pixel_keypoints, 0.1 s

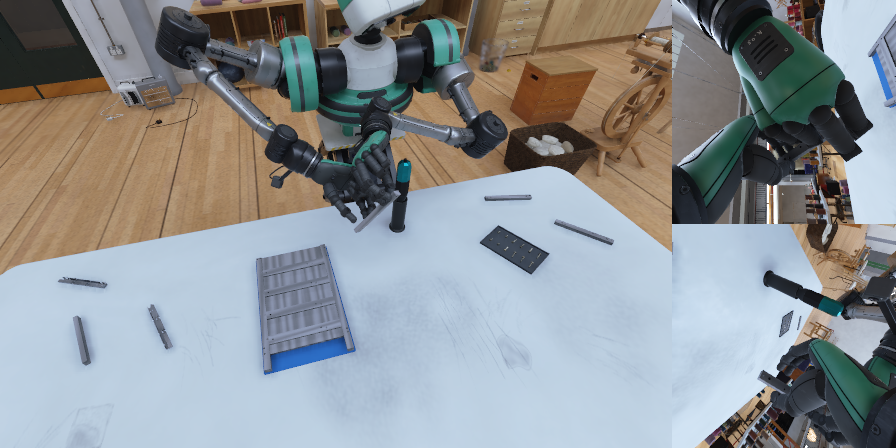R 51 -20 685, 50 83 -26, 72 -23 65, 31, tips 15 23 125, 24 70 125, 6 70 125, -10 40 66, -22 39 59. L 101 -56 618, 48 83 -27, 74 -22 64, 10, tips 15 -34 125, 24 -60 125, 7 -59 126, -10 -43 56, -22 -42 51. Base. Camera 694, -5 -70 -71

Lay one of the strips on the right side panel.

R497425495517493498531487492t500500500i500500500m500500500r500500500l500500500 L520385500553454495547456505t502487496i499506498m499507497r500500500l501501501 B500500500
